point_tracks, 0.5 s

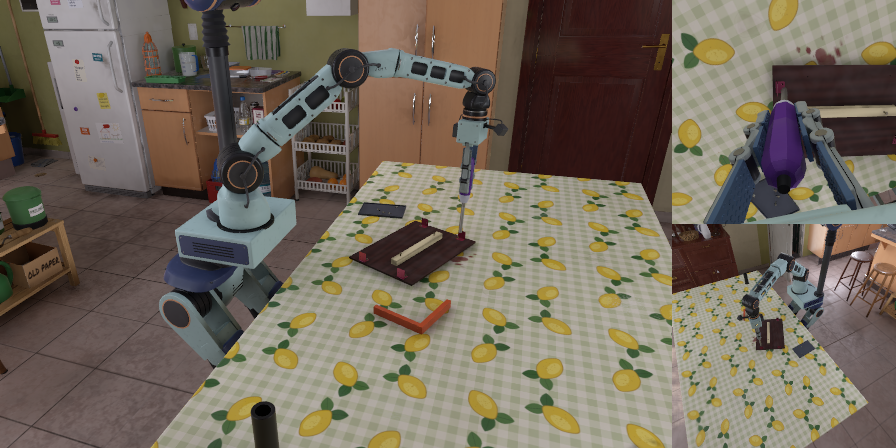R 365 -113 1460, -2 92 39, -48 33 -81, 28. Base. Camera 726, -3 -90 -43
0: (470.5, 140.5, 1.414)
1: (467.8, 180.3, 1.480)
2: (463.0, 184.9, 1.441)
base: (0.000, 0.000, 0.000)

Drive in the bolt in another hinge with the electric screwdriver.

0: (466.8, 143.5, 1.411)
1: (463.9, 183.9, 1.470)
2: (461.7, 186.3, 1.453)
